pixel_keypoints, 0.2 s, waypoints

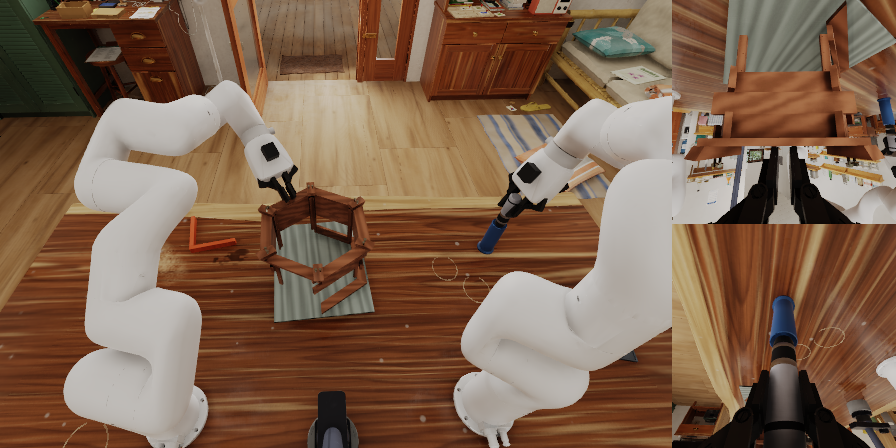R 452 -49 840, -34 66 67, 21 75 -63, 30. L -129 -85 855, 49 87 -1, 81 -45 37, 11. Camera 804, 0 -64 -77

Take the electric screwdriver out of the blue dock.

R710416500672466489676474511 L428395505455450505445457505
